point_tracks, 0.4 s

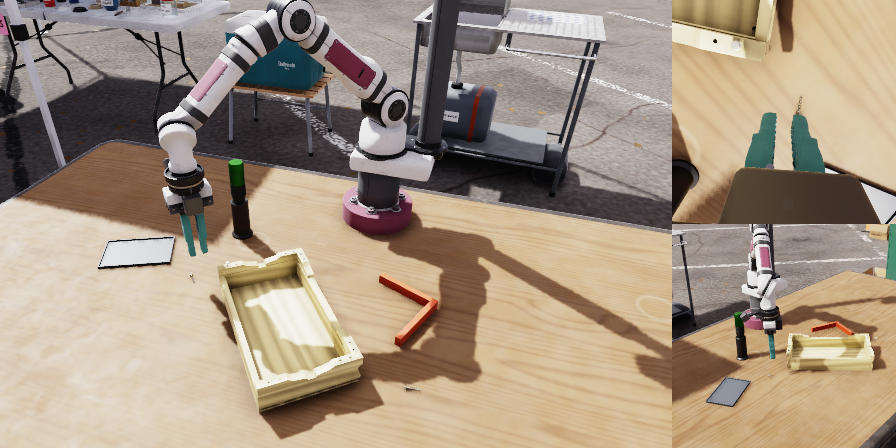R -274 48 1003, 0 84 54, -88 25 -40, 12. Camera 688, 2 -83 -56
0: (187.3, 194.2, 0.938)
1: (204.8, 244.9, 1.009)
2: (188.7, 249.3, 0.997)

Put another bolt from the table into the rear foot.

0: (173.8, 198.4, 1.018)
1: (196.9, 253.9, 1.033)
2: (181.0, 258.1, 1.020)
